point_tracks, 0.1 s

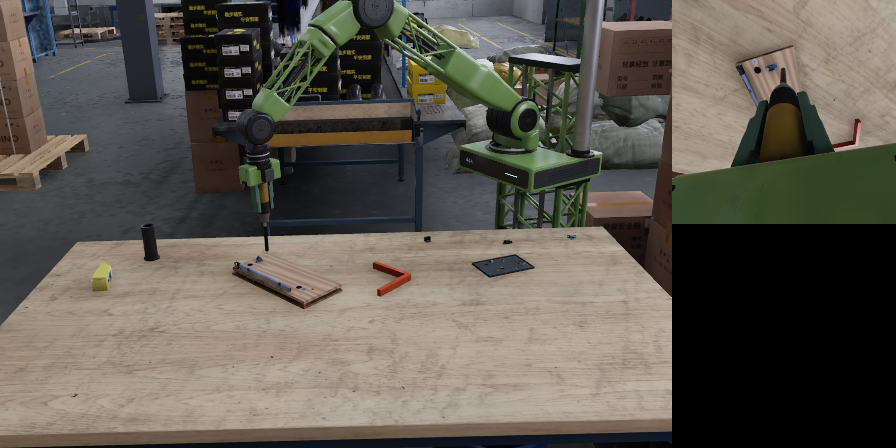R -205 -40 1947, 7 94 35, 72 -28 63, 34. Base. Camera 845, -3 -93 -37
0: (258.7, 168.6, 1.905)
1: (255.6, 211.6, 1.930)
2: (270.4, 206.5, 1.964)
base: (0.000, 0.000, 0.000)

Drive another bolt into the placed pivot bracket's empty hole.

0: (255.7, 171.1, 1.905)
1: (254.1, 213.6, 1.933)
2: (266.0, 209.5, 1.961)
